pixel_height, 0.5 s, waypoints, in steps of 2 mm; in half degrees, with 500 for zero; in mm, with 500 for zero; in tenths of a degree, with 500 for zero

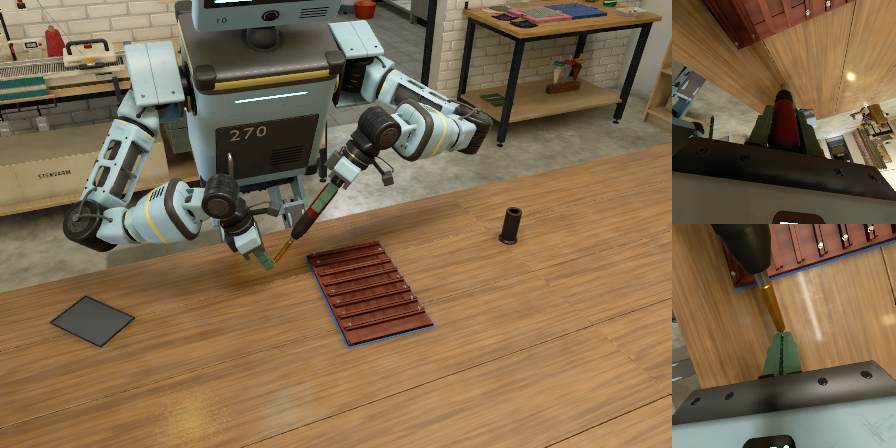R -149 778 969, 38 92 11, 28 0 -96, 2. L -29 641 1004, -59 79 -17, -14 -31 -94, 30. Base. Camera 1604, 1 57 82, 100 -1 0

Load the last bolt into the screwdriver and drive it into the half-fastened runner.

R266260416503499490498 L319202482501500500470 B500500500
